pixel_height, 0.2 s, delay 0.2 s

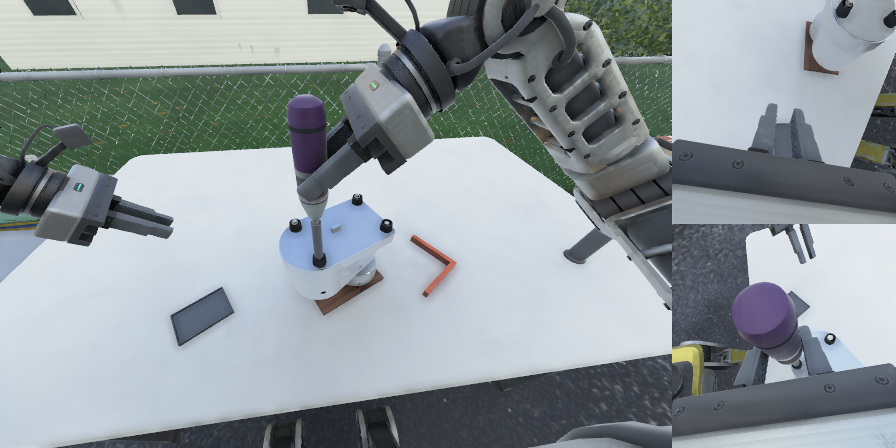R -29 142 218, -74 67 -8, -11 0 99, 36. L -294 272 266, 58 76 29, 45 0 -89, 18. Base. Head -7 45. Camera 498, 0 71 71, 100 0 0

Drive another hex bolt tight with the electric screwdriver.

R309178352500500501490 L162225226 B500500500 E500500
